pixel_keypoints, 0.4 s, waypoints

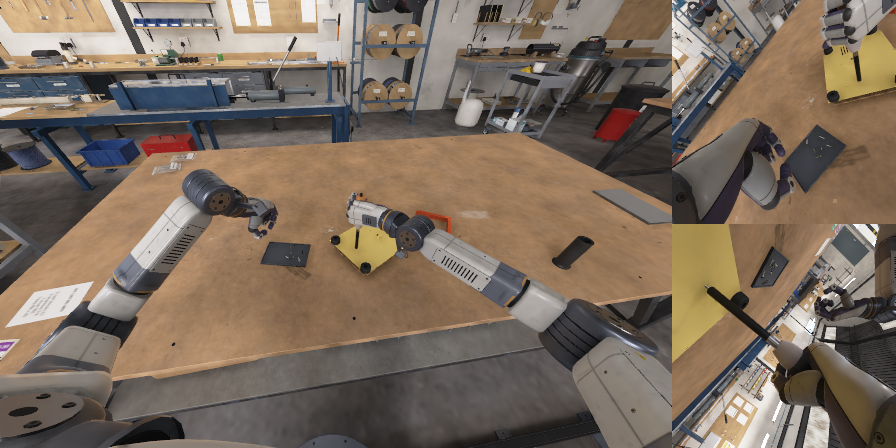R 59 -72 685, -14 -63 76, -98 18 -3, 0, tips 35 64 102, 20 38 68, 6 37 68, -9 33 64, -22 31 61. L -194 23 634, 0 75 67, -37 62 -69, 3, tips 17 -33 106, 18 -60 108, 6 -43 74, -10 -41 66, -21 -39 60. Base. Head 12 42. Camera 583, 0 -74 -67

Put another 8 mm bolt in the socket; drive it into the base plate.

R527502504521463504515465504t499501499i501509490m500509490r499510488l499510485 L421458500t500500500i500500500m500500500r500500500l500500499 B500500500 E500500
